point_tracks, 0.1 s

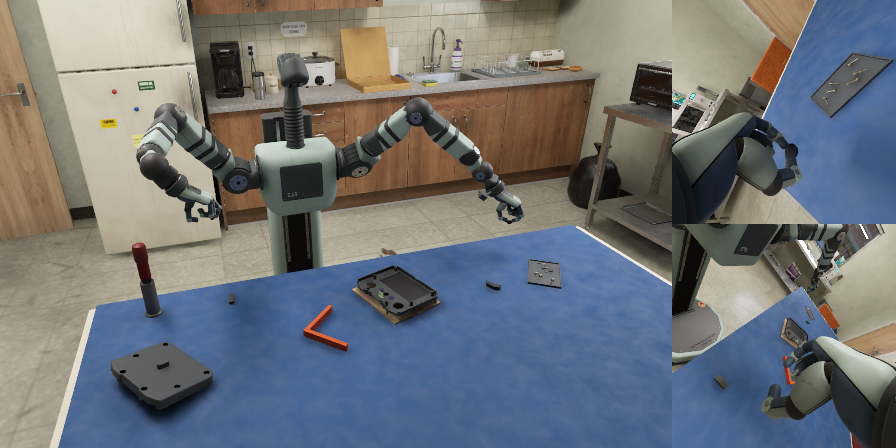R -359 -6 1346, 4 90 44, 96 -15 22, 18, tips 14 18 90, 14 60 92, 6 36 62, -8 34 55. L 591 -7 1672, 9 90 43, -96 -3 27, 6, tips 14 -26 90, 15 -50 92, 6 -38 54, -8 -35 49. Base. Camera 1615, -3 -90 -44
0: (196.6, 179.7, 1.293)
1: (196.6, 221.7, 1.342)
2: (210.7, 219.7, 1.351)
3: (0.014, 0.018, 0.090)
4: (0.014, 0.060, 0.092)
5: (0.006, 0.036, 0.062)
6: (-0.008, 0.034, 0.055)
10: (511.2, 188.3, 1.620)
11: (505.0, 221.0, 1.675)
12: (513.0, 221.2, 1.668)
13: (0.014, -0.026, 0.090)
14: (0.015, -0.050, 0.092)
15: (0.006, -0.038, 0.054)
16: (-0.008, -0.035, 0.049)
base: (0.000, 0.000, 0.000)

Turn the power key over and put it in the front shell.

0: (198.8, 178.7, 1.294)
1: (198.5, 220.8, 1.342)
2: (212.6, 218.8, 1.351)
5: (0.006, 0.037, 0.061)
10: (512.3, 189.1, 1.623)
11: (506.8, 221.8, 1.677)
12: (513.0, 221.9, 1.672)
13: (0.015, -0.029, 0.089)
14: (0.016, -0.046, 0.090)
base: (0.000, -0.005, 0.001)
